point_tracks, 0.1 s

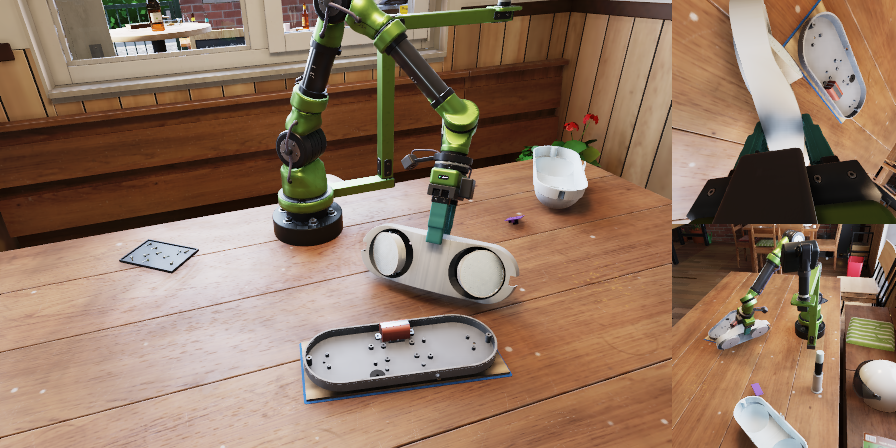R 192 23 857, -17 98 8, -43 0 -90, 50. Camera 556, -5 -87 -49
0: (449.5, 171.9, 0.847)
1: (441.6, 235.1, 0.889)
2: (432.9, 236.0, 0.825)

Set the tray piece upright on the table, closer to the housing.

0: (449.5, 172.4, 0.848)
1: (440.9, 235.6, 0.884)
2: (433.7, 236.3, 0.831)
